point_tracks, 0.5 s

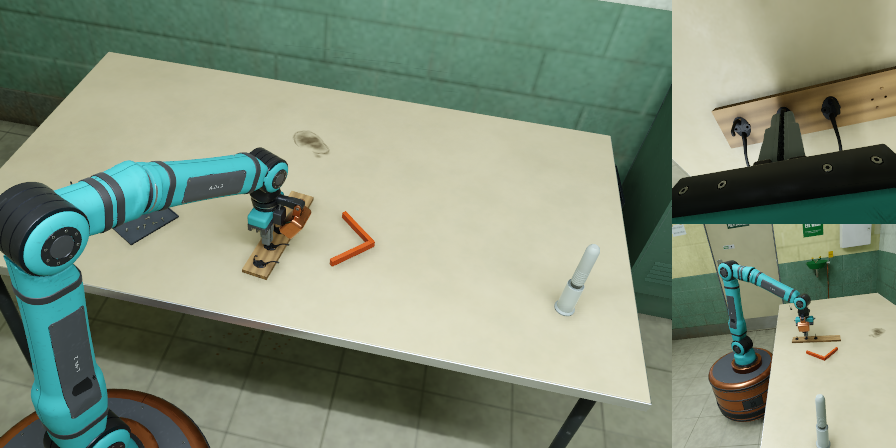R -171 36 1592, -5 70 71, 35 -66 67, 4. Base. Camera 1199, 5 -71 -71
0: (265.0, 202.7, 1.506)
1: (264.3, 240.7, 1.584)
2: (268.2, 234.3, 1.600)
base: (0.000, 0.000, 0.000)

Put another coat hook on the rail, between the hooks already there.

0: (264.9, 203.6, 1.506)
1: (263.6, 242.4, 1.582)
2: (268.9, 233.7, 1.603)
